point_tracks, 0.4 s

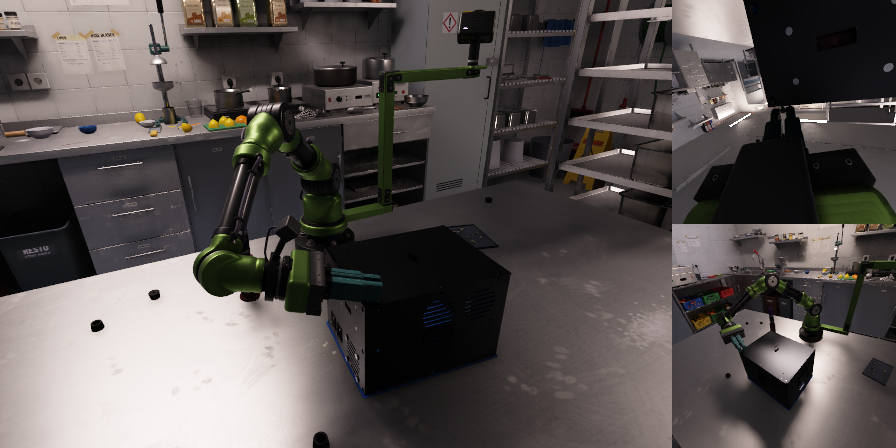R 52 93 555, 98 13 12, -6 -41 91, 8. Camera 524, -3 -91 -42
0: (288.8, 277.6, 0.541)
1: (372.3, 292.2, 0.542)
2: (369.5, 281.3, 0.568)

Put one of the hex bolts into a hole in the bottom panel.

0: (289.0, 280.3, 0.543)
1: (371.8, 293.1, 0.548)
2: (369.9, 285.3, 0.566)
